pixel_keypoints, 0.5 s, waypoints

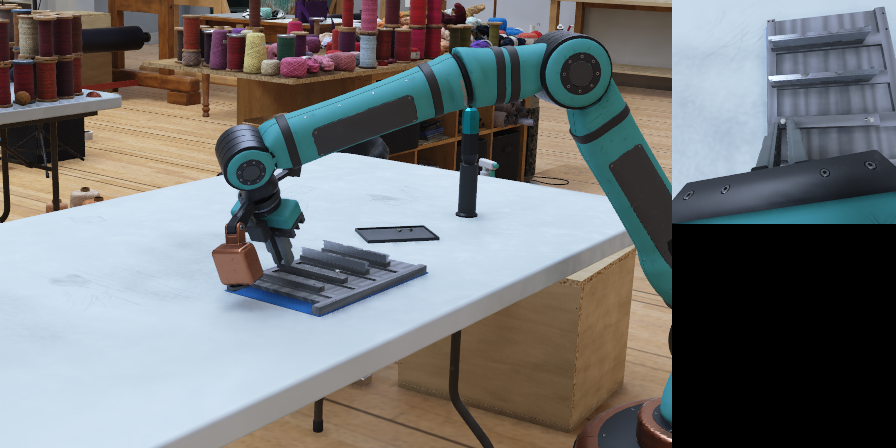R -91 56 1908, 24 73 64, 88 11 -45, 10. Base. Camera 572, 2 -97 -25

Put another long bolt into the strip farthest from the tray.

R427459499438535499455538498 B500500500
